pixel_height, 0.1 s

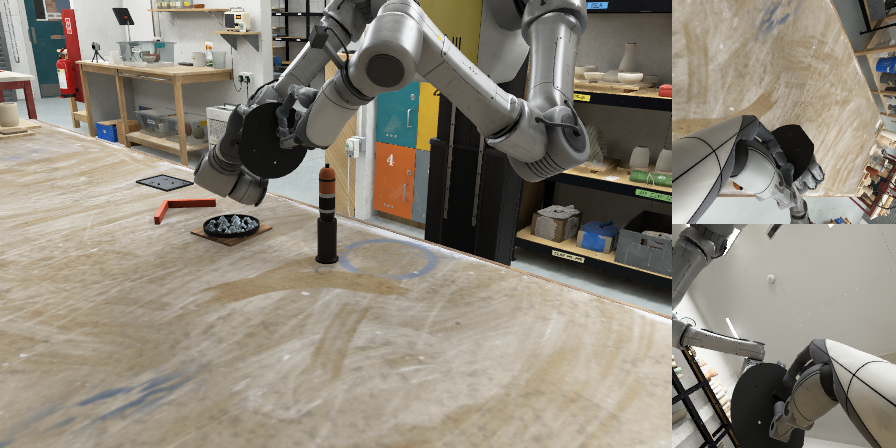R -108 182 901, 45 -4 -89, 23 -96 15, 13, tips 16 30 122, 18 72 123, 7 47 80, -11 44 71. L -82 140 887, -55 1 84, 25 -95 17, 4, tips 17 -37 122, 19 -66 124, 7 -47 72, -11 -45 64. Base. Camera 457, 0 35 94, 100 -1 0

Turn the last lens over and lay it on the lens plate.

R270136275500501500499t500500500m500500499 L284111317500500500496t498496499i501504498r500500500 B500500500
